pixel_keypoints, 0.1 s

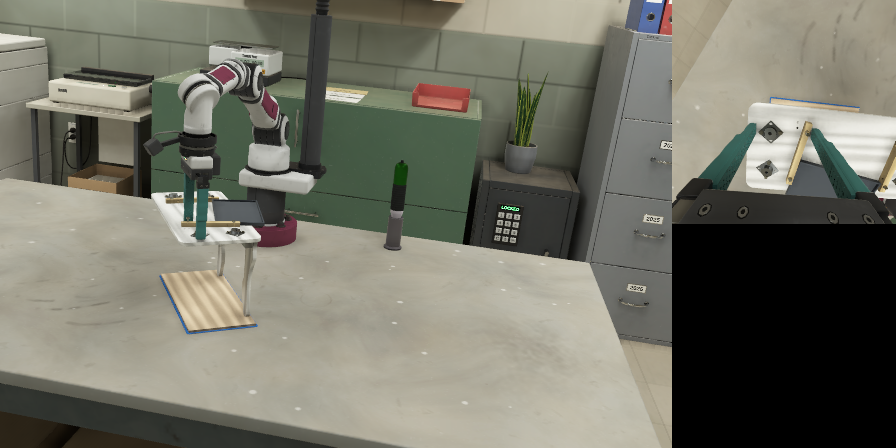R -265 1 1376, -9 94 33, -41 -34 85, 80. Camera 669, 9 -94 -32

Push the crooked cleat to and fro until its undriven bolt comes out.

R361409501366514500352488500
